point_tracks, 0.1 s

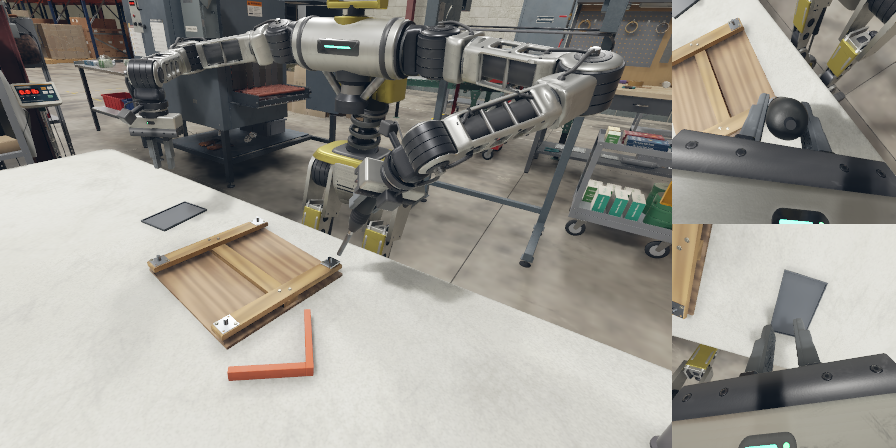R -434 -153 881, -4 87 48, -100 -3 -2, 24. L 56 -38 678, -36 34 87, 93 17 33, 36. Base. Camera 481, 4 -87 -48
0: (153.2, 113.7, 0.823)
1: (172.0, 162.8, 0.881)
2: (154.6, 162.1, 0.880)
10: (395.5, 174.9, 0.574)
11: (376.5, 205.8, 0.688)
12: (350.6, 200.5, 0.669)
base: (0.000, 0.000, 0.000)

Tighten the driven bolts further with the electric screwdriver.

0: (153.3, 113.9, 0.823)
1: (172.0, 162.9, 0.882)
2: (154.6, 162.3, 0.881)
10: (390.6, 162.3, 0.572)
11: (371.8, 196.8, 0.682)
12: (350.4, 192.9, 0.668)
